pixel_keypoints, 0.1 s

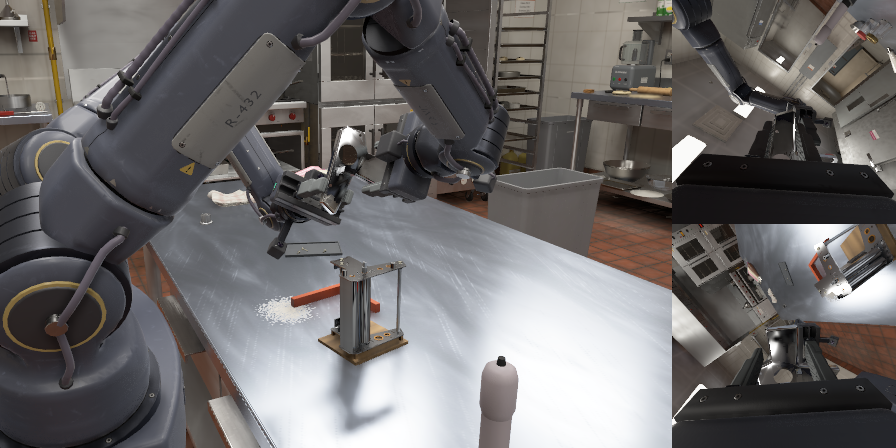R 61 -81 860, -42 7 91, -28 94 -20, 60. L -4 -47 852, 41 -8 -91, 86 38 35, 32. Base. Camera 529, 0 -96 -30

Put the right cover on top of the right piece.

R581395511544379510530454510 L467464500509459498484442502 B500500500
